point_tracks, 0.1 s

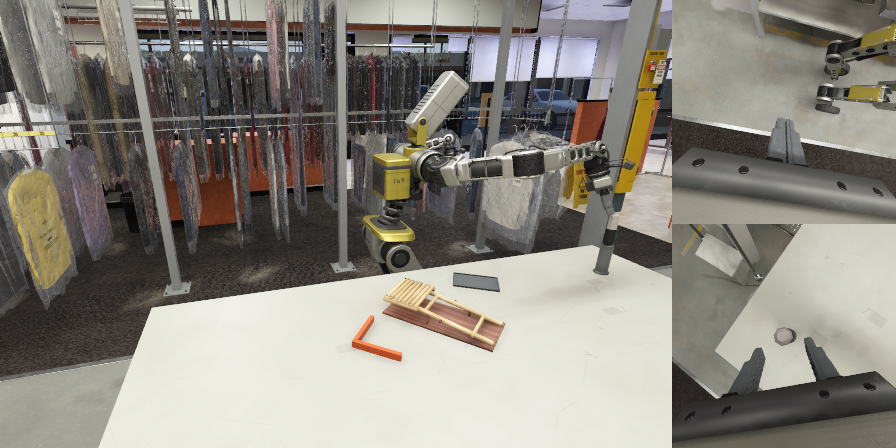R 928 -53 1263, 37 92 15, -45 32 -83, 55. L 619 -235 1954, 10 99 0, -97 10 -22, 0. Base. Camera 630, -2 -94 -34
0: (598.1, 174.5, 1.245)
1: (605.7, 204.3, 1.294)
2: (609.3, 210.7, 1.231)
10: (450.1, 155.7, 1.953)
11: (450.7, 178.5, 1.951)
12: (454.1, 178.2, 1.956)
base: (0.000, 0.000, 0.000)

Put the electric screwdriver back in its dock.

0: (595.8, 167.6, 1.242)
1: (603.4, 197.9, 1.291)
2: (606.9, 203.8, 1.229)
10: (450.1, 155.7, 1.953)
11: (450.3, 178.5, 1.951)
12: (454.6, 178.2, 1.956)
